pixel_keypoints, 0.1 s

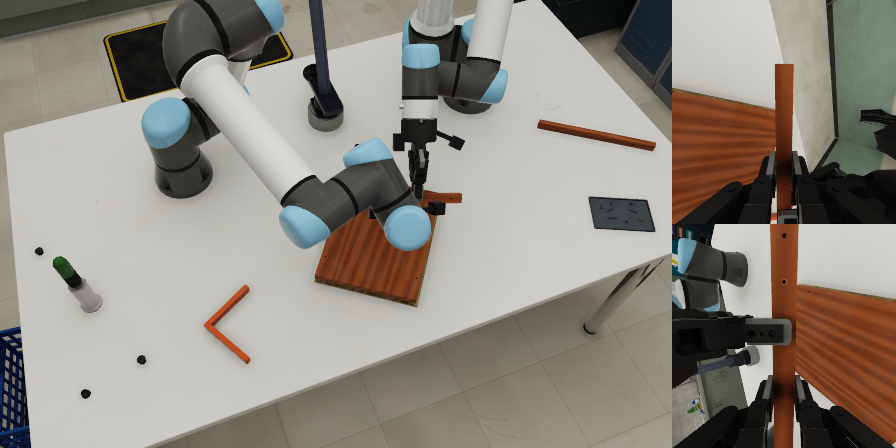R 115 -51 1247, -2 -21 98, 1 98 21, 20. L 175 -75 1262, 0 98 21, 1 21 -98, 14. Camera 1228, 0 -55 -83

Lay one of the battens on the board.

R560479500553456502553469498 L581363500582450489578443511
